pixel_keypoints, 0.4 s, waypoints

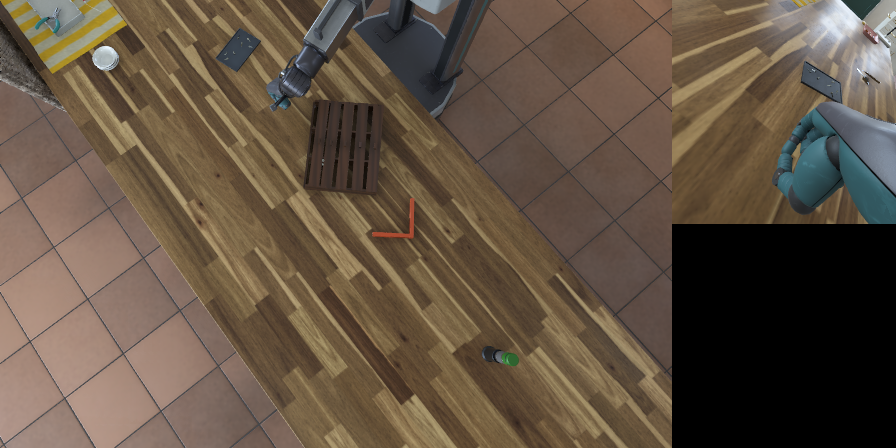R -184 -397 1480, 7 37 93, -66 -68 33, 0, tips 17 43 103, 20 54 102, 7 33 76, -8 29 69, -17 31 61. Base. Camera 1434, -2 -21 -98

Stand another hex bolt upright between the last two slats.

R450320484461355486457351486t500501499i500500500m500500500r500500499l501500501
